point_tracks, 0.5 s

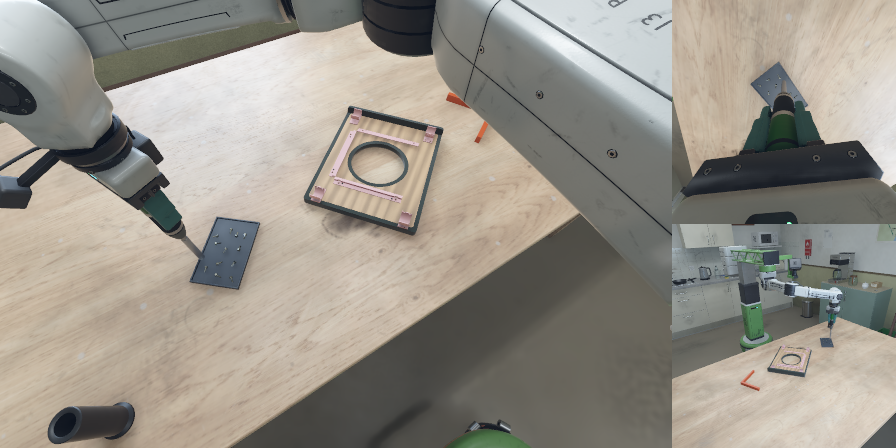R -257 -18 436, 1 51 86, -83 -47 29, 31. Base. Head -31 59. Camera 549, 0 -51 -86
0: (103.8, 152.4, 0.333)
1: (171.0, 219.2, 0.429)
2: (147.8, 203.1, 0.444)
base: (0.000, 0.000, 0.000)
head: (-0.546, 1.033)

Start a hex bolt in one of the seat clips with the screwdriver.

0: (98.3, 153.2, 0.331)
1: (162.1, 210.9, 0.435)
2: (147.6, 212.6, 0.434)
